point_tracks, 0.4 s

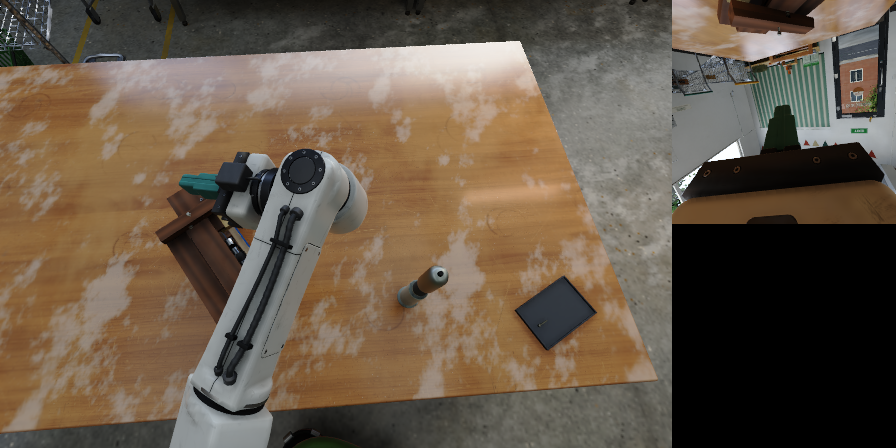R -211 -58 461, -94 -13 33, -25 90 -36, 0. Base. Head 20 68. Camera 706, 0 -37 -93
0: (261.8, 191.7, 0.421)
1: (194.9, 178.2, 0.464)
2: (189.3, 189.7, 0.457)
base: (0.000, 0.000, 0.000)
head: (0.349, 1.188)

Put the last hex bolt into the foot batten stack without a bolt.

0: (267.3, 202.9, 0.407)
1: (212.4, 182.9, 0.470)
2: (205.0, 193.7, 0.463)
